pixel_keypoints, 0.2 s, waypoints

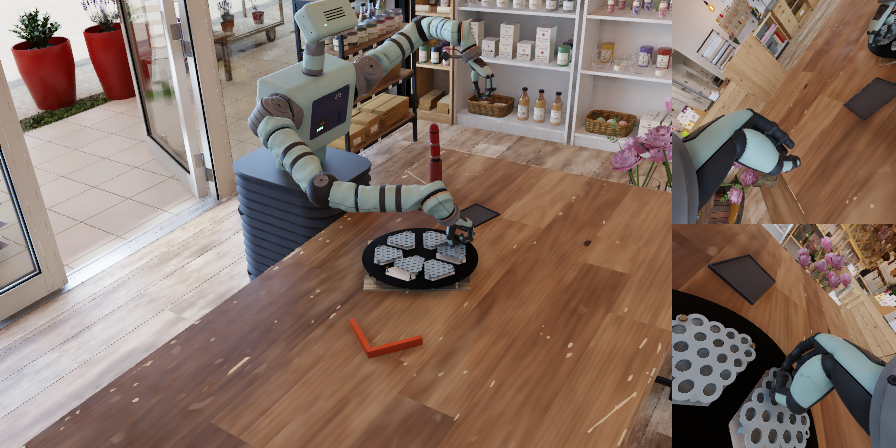R 335 62 1860, 4 88 46, 89 -24 38, 2, tips 15 30 88, 16 51 89, 5 37 59. L 457 -403 2151, 7 87 48, -68 -31 67, 10, tips 13 -27 105, 18 -51 105, 3 -50 105. Base. Camera 1007, -7 -87 -48

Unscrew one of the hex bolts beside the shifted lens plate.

R624467496617528497627525497t500497501i499502502m500500502 L645250500639305501649308498t500500500i500500500m500500500 B500501500
